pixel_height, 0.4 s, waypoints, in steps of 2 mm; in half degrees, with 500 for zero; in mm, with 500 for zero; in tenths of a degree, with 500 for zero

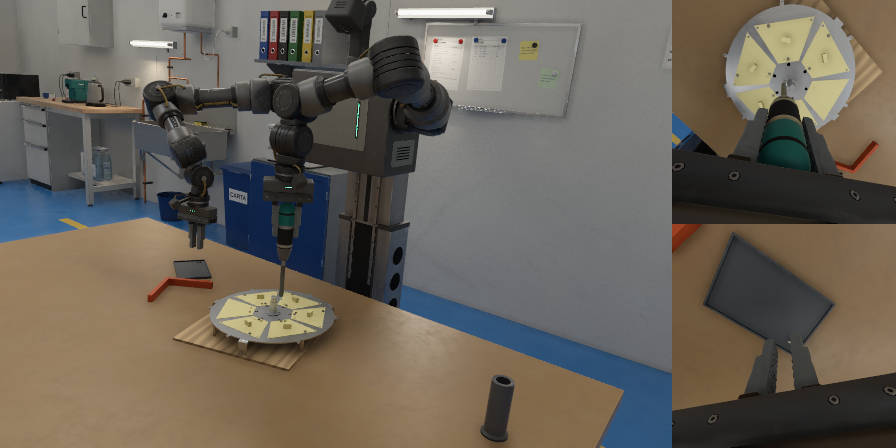R -384 523 1562, -2 100 -5, -91 0 40, 16. L -89 350 1187, -1 100 0, -99 -1 -12, 36. Base. Camera 1353, 2 26 96, 100 -7 0

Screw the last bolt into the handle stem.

R197252398505510498500 L284241489500500499464 B500500500
